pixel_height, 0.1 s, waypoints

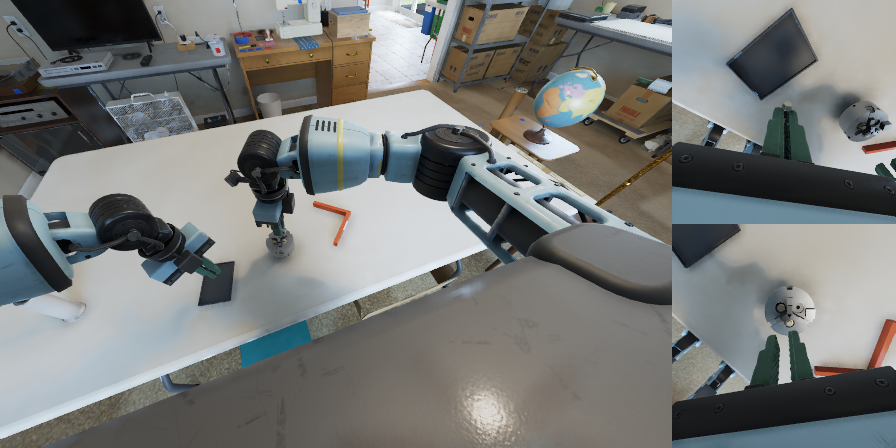R -142 451 327, -6 100 -1, 7 2 100, 13. L -285 478 224, 20 98 6, 60 -17 78, 4. Base. Head -20 53. Camera 579, 0 80 60, 100 0 0

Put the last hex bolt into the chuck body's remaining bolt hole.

R271225147501467508505 L211265116509523495496 B500500500 E502500
